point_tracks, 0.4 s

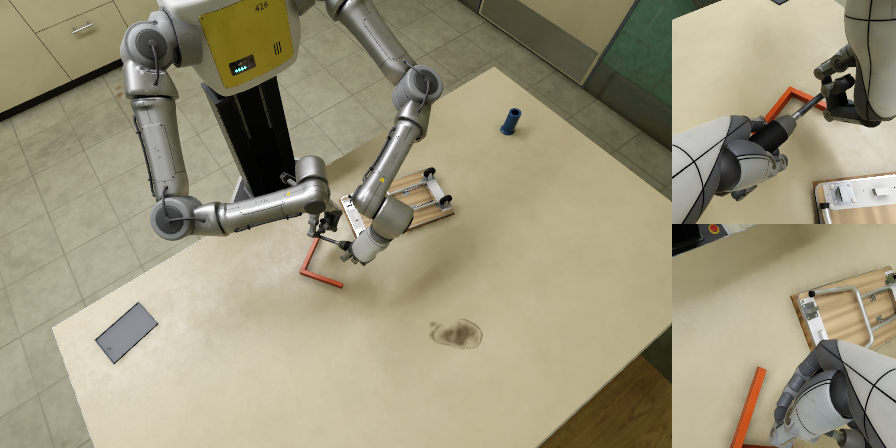R -54 34 1175, -24 88 41, 62 -19 76, 0, tips 19 44 123, 20 56 124, 7 47 74, -11 45 66. L 87 56 1158, 20 3 98, 70 -71 -12, 0, tips 25 -81 121, 25 -86 105, 5 -59 91, -12 -48 83. Base. Camera 1894, -5 -47 -88
0: (325.9, 196.8, 1.125)
1: (313.8, 235.8, 1.167)
2: (318.4, 234.3, 1.182)
3: (0.019, 0.044, 0.123)
4: (0.020, 0.056, 0.124)
5: (0.007, 0.047, 0.074)
6: (-0.011, 0.045, 0.066)
10: (359.8, 243.7, 1.040)
11: (368.6, 240.6, 1.156)
12: (363.6, 245.6, 1.159)
13: (0.025, -0.081, 0.121)
14: (0.025, -0.086, 0.105)
15: (0.005, -0.059, 0.091)
16: (-0.012, -0.048, 0.083)
base: (0.000, 0.000, 0.000)

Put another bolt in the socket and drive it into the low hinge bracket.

0: (326.5, 196.4, 1.123)
1: (314.3, 235.5, 1.165)
2: (318.9, 234.0, 1.180)
3: (0.020, 0.047, 0.122)
4: (0.020, 0.052, 0.122)
5: (0.007, 0.047, 0.075)
10: (359.9, 243.5, 1.039)
11: (368.6, 240.5, 1.156)
12: (363.5, 245.5, 1.158)
13: (0.028, -0.096, 0.110)
14: (0.025, -0.080, 0.104)
15: (0.005, -0.058, 0.088)
16: (-0.013, -0.049, 0.080)
